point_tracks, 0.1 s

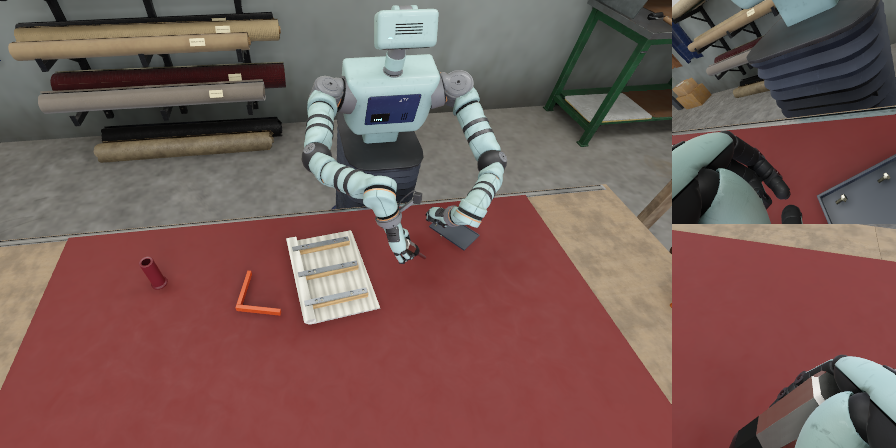R 200 65 985, 53 26 81, -10 97 -24, 26, tips 7 20 103, 19 59 105, 3 59 105. L 344 -2 1245, 15 48 87, 80 46 -39, 2, tips 15 -29 90, 15 -50 92, 6 -37 62. Base. Camera 981, 1 -66 -75
0: (390.6, 236.9, 0.889)
1: (409.3, 238.6, 0.991)
2: (408.4, 255.3, 0.980)
3: (0.007, 0.020, 0.103)
4: (0.019, 0.059, 0.105)
5: (0.003, 0.059, 0.105)
10: (438.9, 204.2, 1.141)
11: (438.6, 224.0, 1.241)
12: (432.7, 221.0, 1.250)
13: (0.015, -0.029, 0.090)
14: (0.015, -0.050, 0.092)
15: (0.006, -0.037, 0.062)
base: (0.000, 0.000, 0.000)

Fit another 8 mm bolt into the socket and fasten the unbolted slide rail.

0: (392.6, 241.2, 0.903)
1: (415.2, 242.7, 0.996)
2: (413.7, 254.0, 0.992)
3: (0.012, 0.042, 0.097)
4: (0.017, 0.043, 0.101)
5: (0.004, 0.054, 0.103)
10: (438.9, 204.2, 1.142)
11: (438.6, 224.0, 1.241)
12: (432.7, 221.0, 1.250)
14: (0.016, -0.049, 0.092)
15: (0.005, -0.037, 0.062)
